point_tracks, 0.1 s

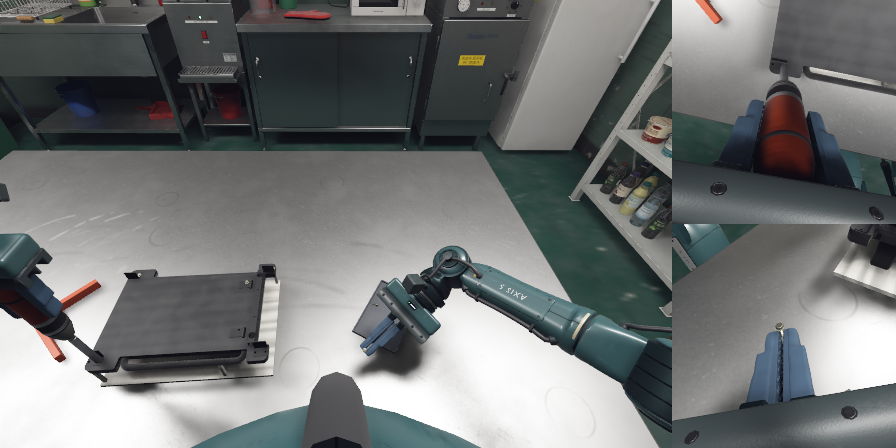R 60 220 578, -73 69 1, -63 -68 38, 2. L -406 112 434, 0 72 70, 100 -2 2, 34. Base. Head 0 44. Camera 1385, 0 -72 -69
0: (417.2, 299.8, 0.577)
1: (372.4, 350.5, 0.574)
2: (364.2, 340.5, 0.583)
10: (-38.2, 247.1, 0.351)
11: (53.9, 305.8, 0.435)
12: (12.8, 306.8, 0.434)
base: (0.000, 0.000, 0.000)
head: (0.001, 0.767)

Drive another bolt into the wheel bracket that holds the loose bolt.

0: (421.6, 315.4, 0.571)
1: (365.6, 355.4, 0.561)
2: (359.4, 342.6, 0.576)
10: (-39.4, 246.5, 0.351)
11: (49.1, 305.7, 0.435)
12: (15.7, 306.5, 0.434)
